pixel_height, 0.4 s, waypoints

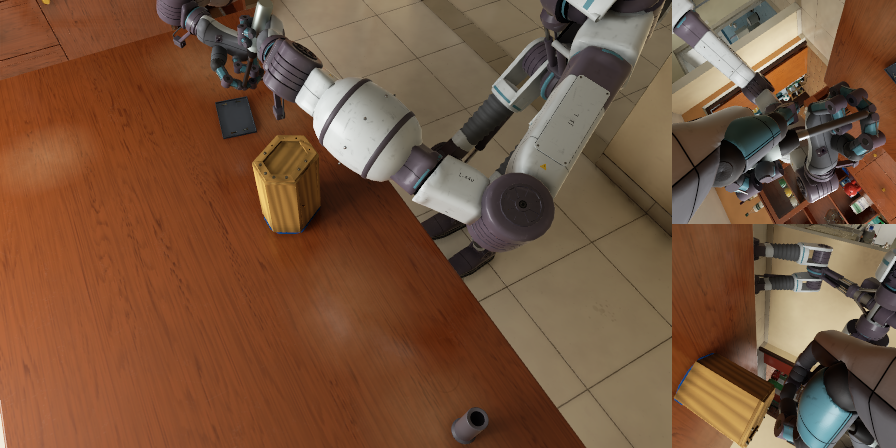R -209 760 874, 23 32 -92, 94 18 30, 0, tips 24 51 133, 28 66 135, 9 55 79. L -222 617 891, -90 6 43, -44 -13 -89, 0, tips 85 -117 97, 32 -42 86, 7 -40 72. Base. Camera 1008, 0 83 55, 100 -1 0

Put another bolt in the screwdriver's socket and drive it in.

R243088247502495499500t500503498i500497499m500500503 L226027391499500500500t498499501i500499494m500495498 B500500500
